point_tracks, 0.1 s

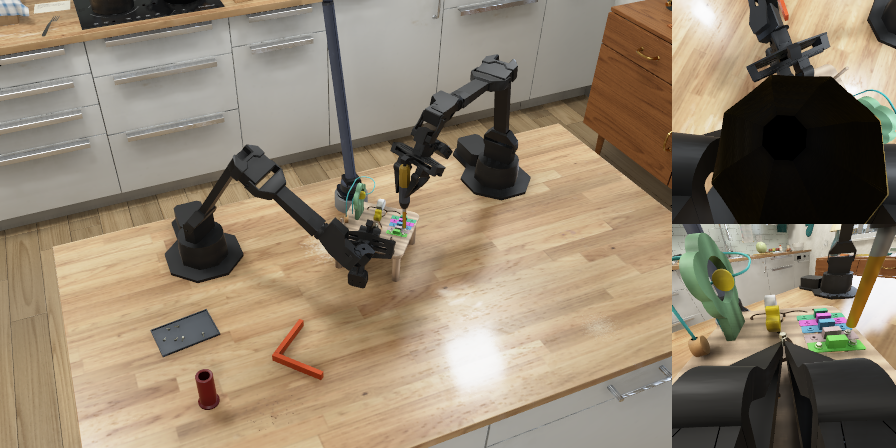R 104 17 1886, 32 -33 89, 94 22 -26, 2. L 172 -83 1804, -33 88 35, -66 -48 58, 28. Camera 1310, -1 -78 -63
0: (361.2, 245.4, 1.779)
1: (370.2, 228.5, 1.888)
2: (378.0, 230.3, 1.883)
10: (420.3, 146.9, 1.762)
11: (396.1, 186.0, 1.817)
12: (409.6, 194.5, 1.790)

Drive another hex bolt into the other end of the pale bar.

0: (361.0, 247.9, 1.780)
1: (370.7, 228.5, 1.886)
2: (378.0, 230.2, 1.881)
10: (420.3, 146.9, 1.762)
11: (396.8, 186.4, 1.816)
12: (408.9, 194.0, 1.792)
